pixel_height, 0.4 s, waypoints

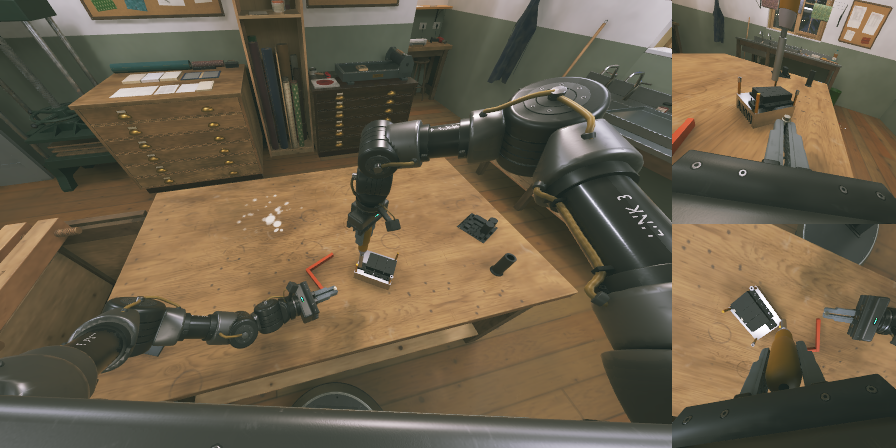R 81 506 400, -1 100 1, -69 1 -72, 34. L -10 694 322, 89 15 44, 44 0 -90, 4. Base. Camera 802, 0 75 66, 100 0 0

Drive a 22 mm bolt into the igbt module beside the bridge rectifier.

R340249316499500500466 L332290108500500500496 B500500500
